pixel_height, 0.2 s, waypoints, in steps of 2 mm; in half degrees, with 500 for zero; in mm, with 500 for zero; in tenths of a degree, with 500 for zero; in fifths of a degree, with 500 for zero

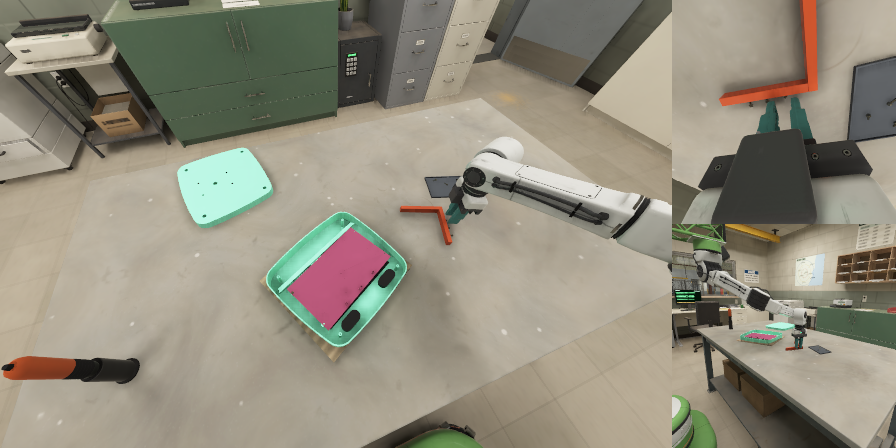R 359 569 411, -3 100 0, 2 0 100, 21. Base. Head -20 56. Camera 1361, 0 83 56, 100 0 0

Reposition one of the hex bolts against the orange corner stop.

R450217390500500500499 B500500500
